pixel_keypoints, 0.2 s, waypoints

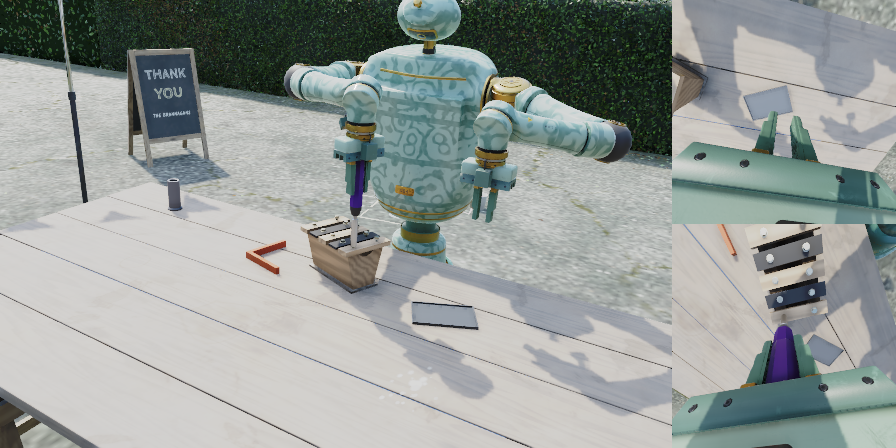R 48 -83 1332, -4 93 38, 80 -19 57, 28. L 328 -20 1295, -4 93 38, 85 23 -48, 20. Base. Camera 692, 4 -93 -38

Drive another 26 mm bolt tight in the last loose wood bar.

R523372501517448507523447495 L652408501654489498634482501
